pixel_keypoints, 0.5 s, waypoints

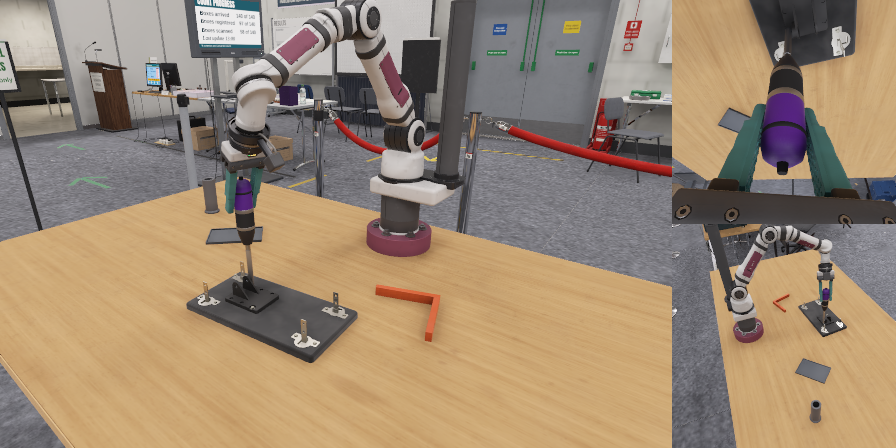R -186 -39 820, -23 73 64, -80 23 -56, 36. Camera 1232, 0 -93 -38

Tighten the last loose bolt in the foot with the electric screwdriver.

R414398503417469500395476506
